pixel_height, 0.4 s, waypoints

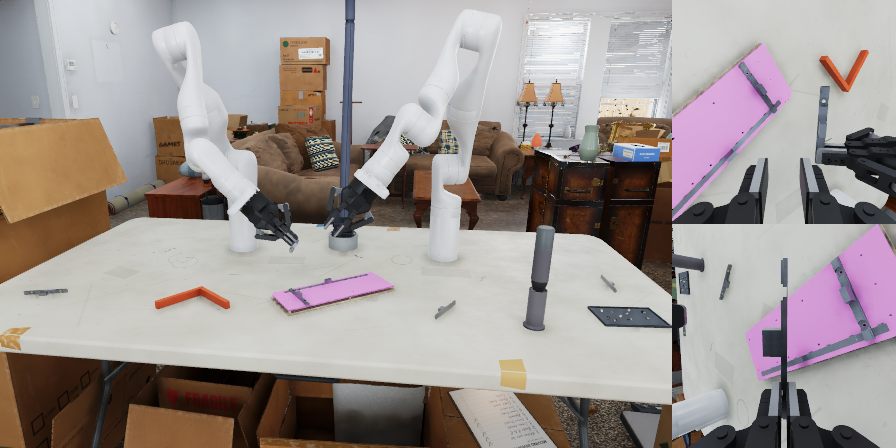R -121 391 1226, 73 68 -9, -68 73 -1, 3. L 0 340 1170, -60 79 8, -79 -61 9, 24. Camera 542, 0 28 96, 100 0 0

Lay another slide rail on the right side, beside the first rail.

R312235157507508490497 L333226194500501502501
